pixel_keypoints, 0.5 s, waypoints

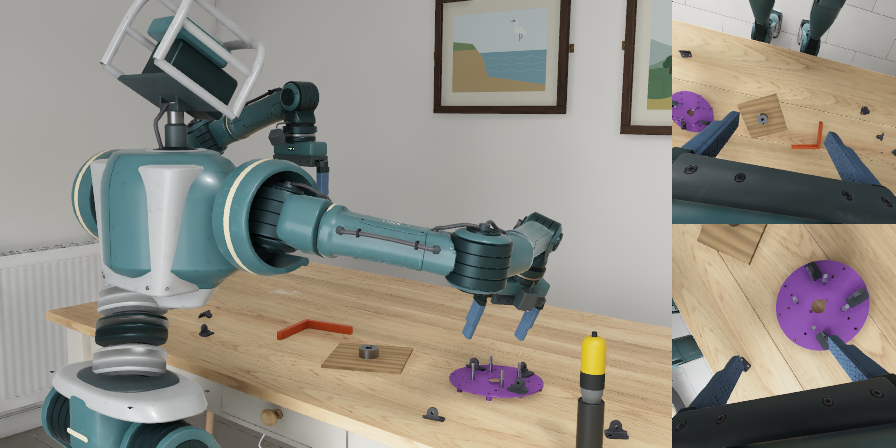R 292 198 1464, -29 87 40, 89 9 46, 110. L -72 -46 1617, 0 99 14, -73 -10 68, 110. Base. Camera 543, 0 -99 -14

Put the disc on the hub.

R668568552622651550685661529 L463376500 B500499500
